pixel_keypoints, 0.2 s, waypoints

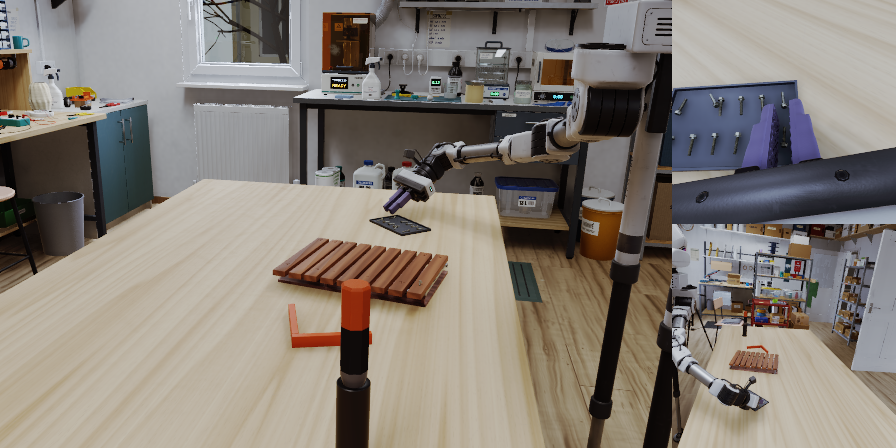R 149 -44 1729, -70 65 -28, -60 -34 72, 12. Base. Camera 494, 1 -96 -29

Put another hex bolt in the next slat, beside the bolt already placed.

R579436497 B500499500
